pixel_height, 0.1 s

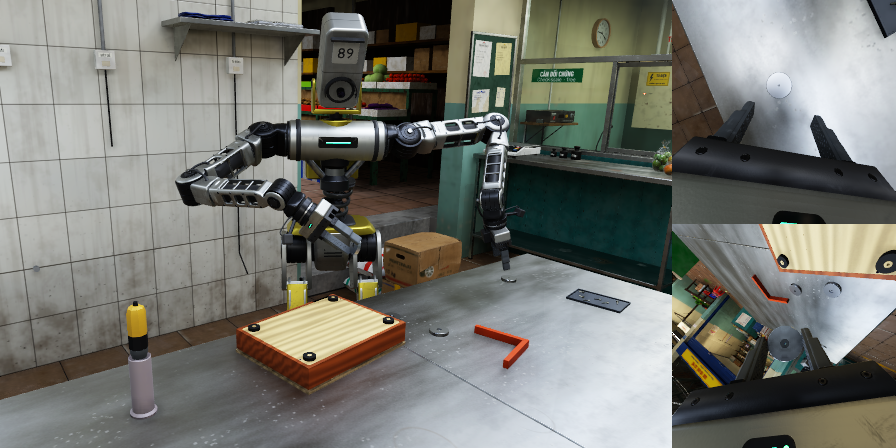R 43 366 1233, 83 56 -8, -39 67 64, 47. L 525 506 1578, 28 94 19, 6 18 -98, 79. Base. Camera 587, 0 25 97, 100 -2 0

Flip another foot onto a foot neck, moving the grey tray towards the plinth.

R350243221500500500490 L508260068489481478500 B500500500
